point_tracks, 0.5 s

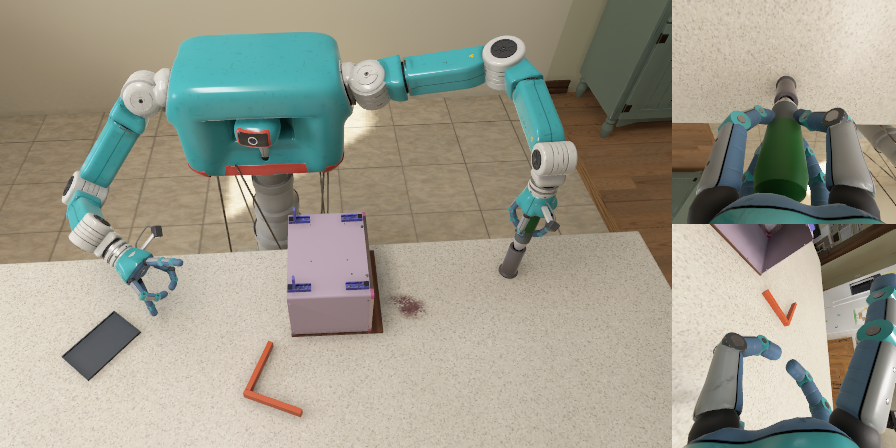R -360 149 1128, 80 60 0, -36 48 -80, 12, tips 0 -13 111, 96 0 108, 0 12 111, -96 0 109. L 440 8 1200, 2 65 76, -66 58 -48, 27, tips 0 23 122, 21 0 123, 0 -18 122, -21 0 122. Base. Camera 1088, -1 -65 -76
0: (125.2, 258.2, 1.128)
1: (173.8, 287.1, 1.141)
2: (164.9, 295.7, 1.115)
3: (0.000, -0.013, 0.111)
4: (0.096, 0.000, 0.108)
5: (0.000, 0.012, 0.111)
6: (-0.096, 0.000, 0.109)
10: (539.8, 190.3, 1.109)
11: (520.5, 232.6, 1.188)
12: (530.5, 220.7, 1.211)
13: (0.000, 0.023, 0.122)
14: (0.021, 0.000, 0.123)
15: (0.000, -0.018, 0.122)
16: (-0.021, 0.000, 0.122)
base: (0.000, 0.000, 0.000)

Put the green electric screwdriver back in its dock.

0: (125.1, 258.1, 1.128)
1: (173.7, 287.1, 1.141)
2: (164.7, 295.6, 1.116)
6: (-0.097, 0.000, 0.108)
10: (539.6, 191.5, 1.112)
11: (522.0, 231.8, 1.195)
12: (528.8, 223.6, 1.211)
13: (0.000, 0.000, 0.110)
14: (-0.019, -0.005, 0.092)
15: (0.001, 0.020, 0.089)
16: (0.016, -0.005, 0.094)
